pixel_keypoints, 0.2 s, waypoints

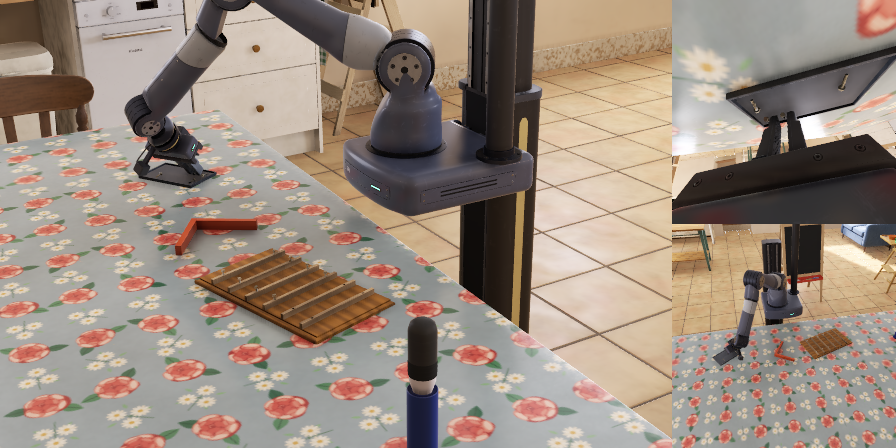R -319 -125 2215, 33 44 84, -89 -16 43, 12. Base. Camera 773, -3 -92 -40

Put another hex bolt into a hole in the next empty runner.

R333375500362416501354414499 B500500500
